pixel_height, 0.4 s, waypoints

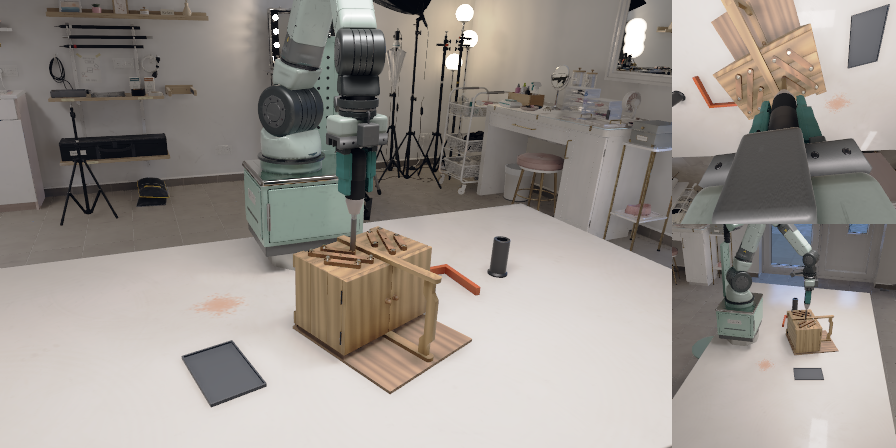R 39 252 862, 0 100 0, -87 0 -49, 35. Camera 549, 1 35 94, 100 -2 0

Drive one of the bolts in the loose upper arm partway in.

R349175313500500500465
